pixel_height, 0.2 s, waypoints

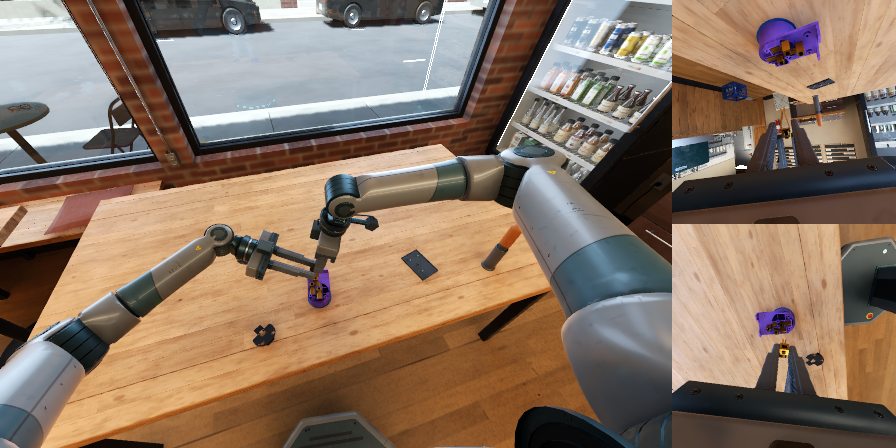R -45 576 389, -23 97 3, -13 0 -99, 16. L -68 600 390, 93 35 -13, 13 0 99, 27. Base. Camera 781, 0 73 69, 100 0 0

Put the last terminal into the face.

R319264206500500500484 L300265194 B500500500
